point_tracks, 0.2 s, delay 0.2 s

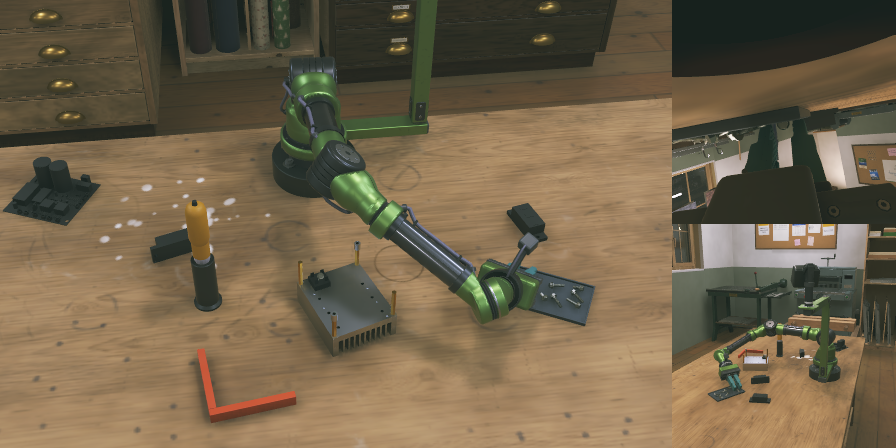R 326 85 1488, 44 -15 89, -86 -34 37, 18. Camera 1070, 0 -75 -66
0: (503.5, 286.3, 1.382)
1: (532.1, 275.7, 1.481)
2: (511.5, 267.8, 1.495)

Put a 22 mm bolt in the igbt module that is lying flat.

0: (503.4, 287.1, 1.383)
1: (527.1, 274.7, 1.486)
2: (516.2, 270.6, 1.493)
